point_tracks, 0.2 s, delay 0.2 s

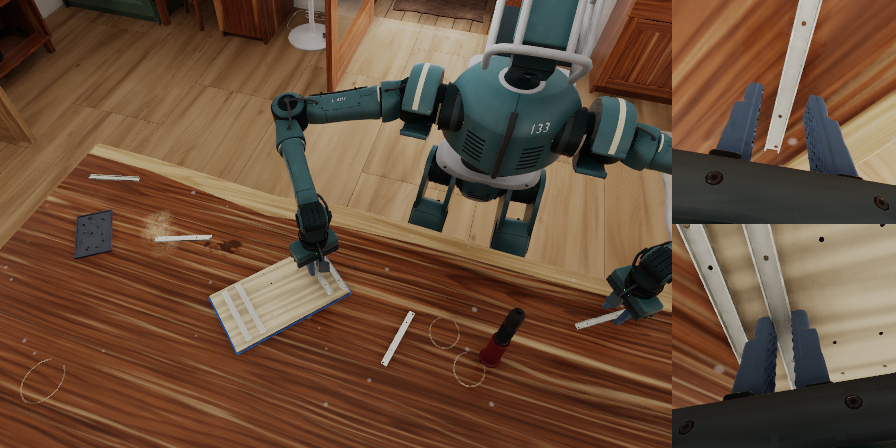R -52 114 1222, 0 61 79, -86 41 -31, 13. L 659 210 1133, 0 61 80, -26 -77 59, 32. Base. Camera 1072, -1 -61 -80
0: (312.8, 240.2, 1.127)
1: (320.2, 264.6, 1.227)
2: (308.8, 270.3, 1.217)
10: (638.4, 286.1, 1.038)
11: (606.5, 301.9, 1.149)
12: (619.8, 321.2, 1.118)
base: (0.000, 0.000, 0.000)

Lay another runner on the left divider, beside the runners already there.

0: (312.9, 240.8, 1.129)
1: (319.3, 265.8, 1.228)
2: (310.0, 270.4, 1.220)
10: (637.4, 286.4, 1.041)
11: (605.8, 302.3, 1.152)
12: (619.1, 321.6, 1.121)
